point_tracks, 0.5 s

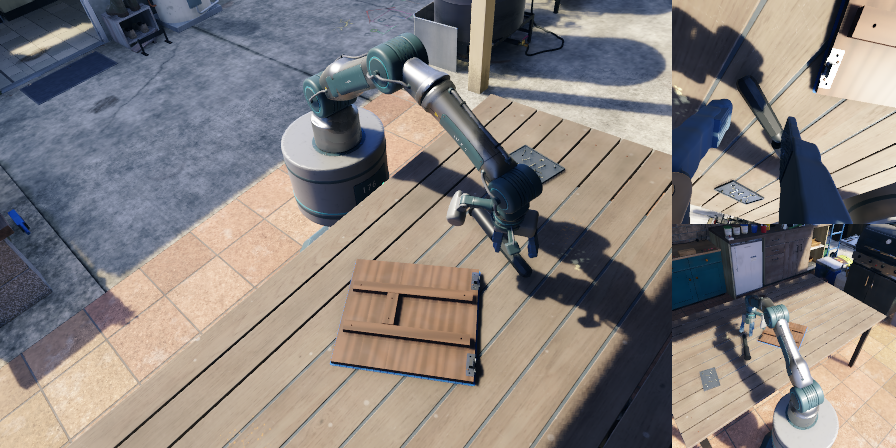R 389 50 1167, 18 47 86, -94 -18 30, 62. Base. Camera 1770, -15 -68 -72
0: (506.0, 219.7, 1.064)
1: (518.2, 247.4, 1.155)
2: (482.1, 240.7, 1.179)
base: (0.000, 0.000, 0.000)

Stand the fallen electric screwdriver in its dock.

0: (513.7, 218.5, 1.067)
1: (520.9, 239.1, 1.171)
2: (485.6, 242.2, 1.178)
